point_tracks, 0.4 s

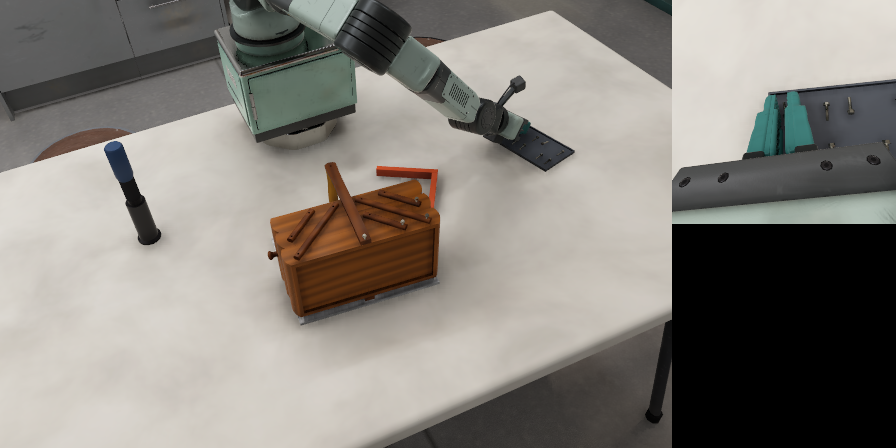R 419 -224 1454, 66 -2 75, 66 49 -57, 10. Camera 920, -8 -71 -70
0: (494.9, 118.9, 1.364)
1: (514.2, 121.8, 1.463)
2: (525.1, 127.2, 1.446)

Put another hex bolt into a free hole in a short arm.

0: (494.3, 119.6, 1.366)
1: (515.5, 123.4, 1.462)
2: (522.8, 126.9, 1.450)
